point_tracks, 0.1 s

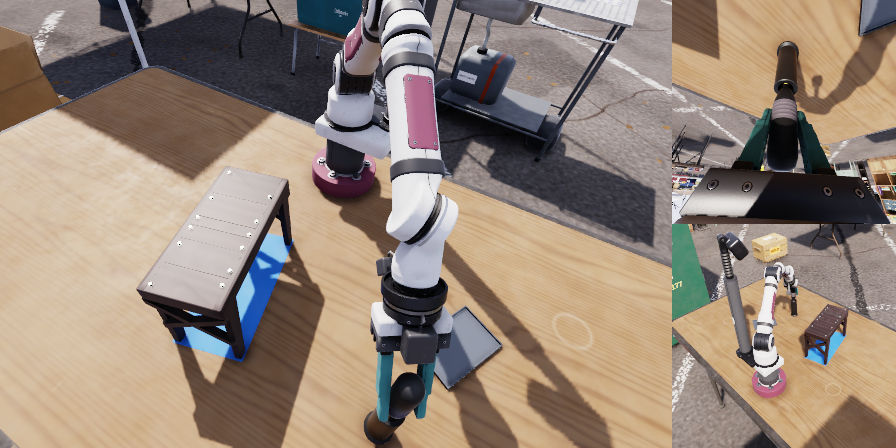R 80 224 414, -2 95 31, 99 -1 10, 34. Camera 619, 7 -65 -76
0: (408.9, 322.2, 0.377)
1: (378.5, 407.6, 0.412)
2: (421.8, 404.5, 0.417)

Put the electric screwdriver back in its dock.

0: (407.2, 325.6, 0.383)
1: (390.8, 408.4, 0.420)
2: (406.8, 407.3, 0.422)
